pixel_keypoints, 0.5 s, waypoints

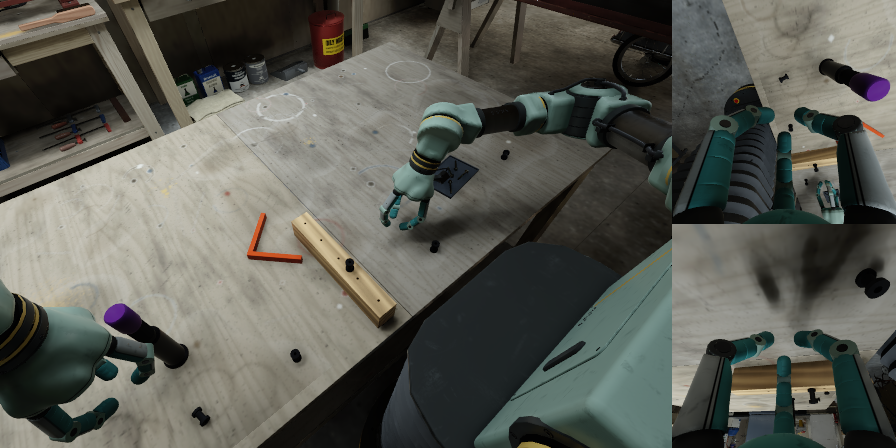R 140 -10 769, -25 72 65, -1 67 -75, 28, tips 0 -22 147, 19 11 147, -19 11 146. L -255 187 380, 5 62 78, -80 -44 40, 27, tips 0 22 146, 19 -10 146, -19 -10 146. Base. Camera 661, -5 -62 -78

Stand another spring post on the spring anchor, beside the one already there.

R586441486561488491576512498t500500500i500501500m500500501 L204689500270716502294758498t500500500i500500500m500500500 B500500500
